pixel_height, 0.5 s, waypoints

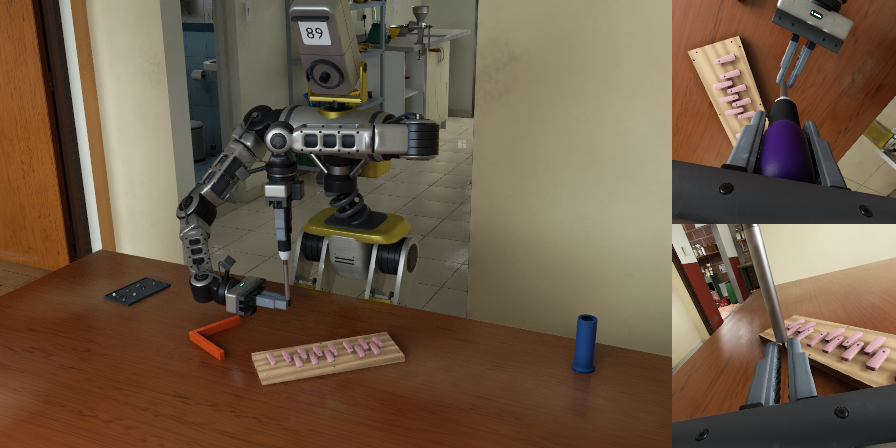R -132 741 1594, 93 5 -37, -37 0 -93, 9. L -125 568 1590, 0 100 0, 20 0 98, 34. Base. Camera 829, -1 33 94, 100 2 0

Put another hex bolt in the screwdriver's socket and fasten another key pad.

R271299090502500502501 L284227268500500500490 B500500500
